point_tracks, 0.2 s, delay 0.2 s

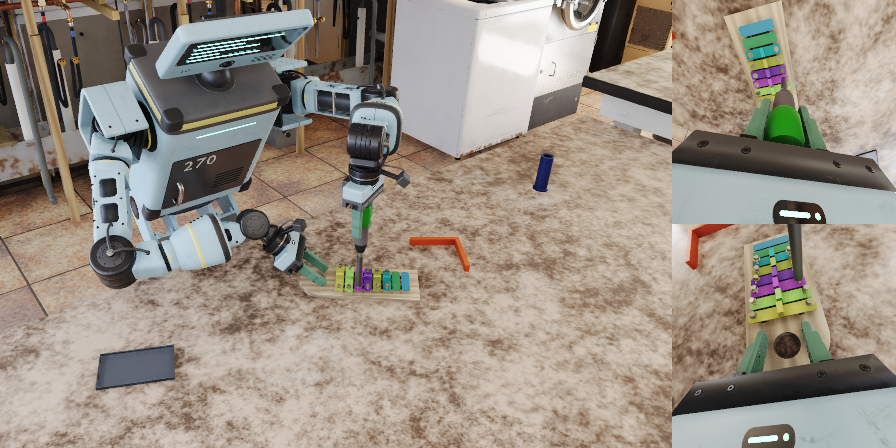R -34 120 1495, 76 58 31, -5 52 -85, 48. L 56 8 1382, -3 86 52, -47 45 -76, 38. Base. Camera 915, 3 -85 -53
0: (281.7, 244.7, 1.458)
1: (321.8, 264.8, 1.524)
2: (319.9, 281.4, 1.467)
10: (363.3, 178.3, 1.320)
11: (354.7, 232.6, 1.360)
12: (366.0, 220.9, 1.404)
base: (0.000, 0.000, 0.000)

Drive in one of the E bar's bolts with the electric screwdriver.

0: (281.9, 246.1, 1.460)
1: (321.6, 266.5, 1.526)
2: (319.6, 283.2, 1.469)
10: (363.4, 177.7, 1.319)
11: (355.9, 231.0, 1.363)
12: (365.0, 221.3, 1.399)
